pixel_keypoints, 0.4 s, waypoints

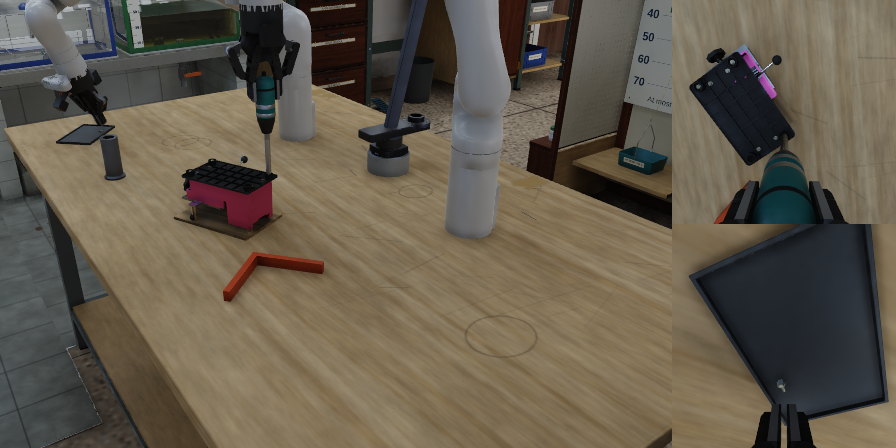R -652 -296 1763, 18 68 71, -87 -23 44, 4. L -130 -250 1173, -1 89 45, 91 -19 38, 36. Camera 586, 0 -89 -46

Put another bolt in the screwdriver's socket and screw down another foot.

R244290503268345502260342504 L425201503441299502417303505
